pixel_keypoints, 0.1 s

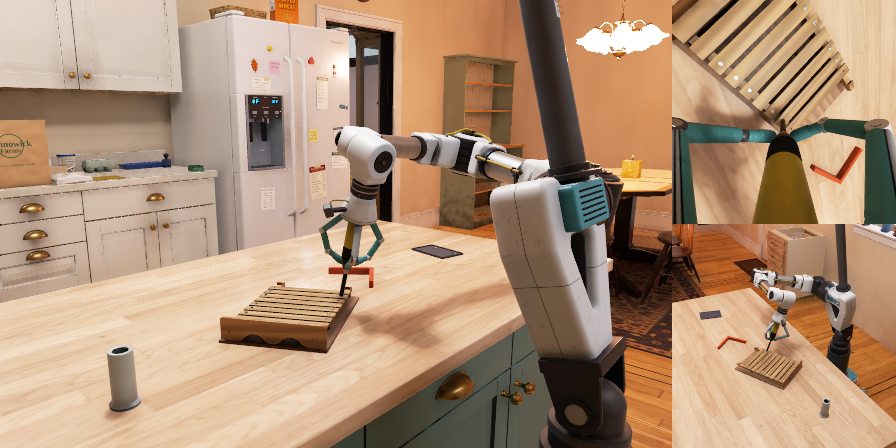R 21 114 1196, -19 88 45, -1 -45 89, 20, tips 0 -17 166, 14 7 166, -15 6 166. Base. Camera 446, -1 -98 -20

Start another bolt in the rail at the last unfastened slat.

R523509489509578502509568490t500522485i480491486m526481477
